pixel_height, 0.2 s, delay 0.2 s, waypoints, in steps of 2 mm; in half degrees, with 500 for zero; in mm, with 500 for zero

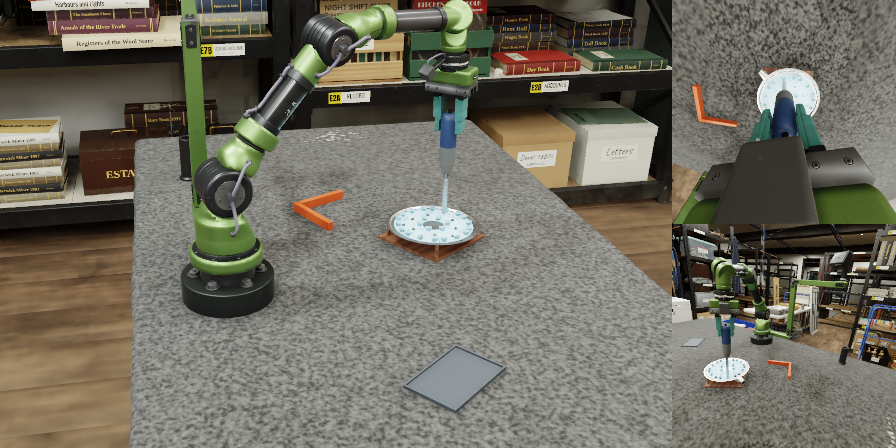R 238 539 1616, 3 100 2, 87 -1 -50, 34. Camera 1534, 0 43 90, 100 -1 0

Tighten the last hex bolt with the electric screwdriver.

R449124498501499500467
